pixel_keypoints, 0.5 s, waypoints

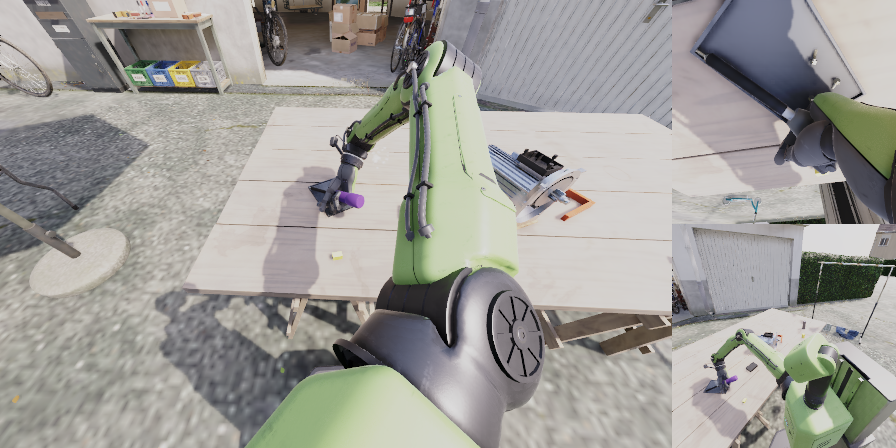R -44 -50 622, -69 62 -37, 29 71 64, 0, tips 10 57 120, 19 43 118, 5 46 75, -9 35 64. Base. Head -48 50. Camera 488, 0 -65 -76

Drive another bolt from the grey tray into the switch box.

R509435504479468512483475513t510526485i502491495m500499497r500501497 E500500
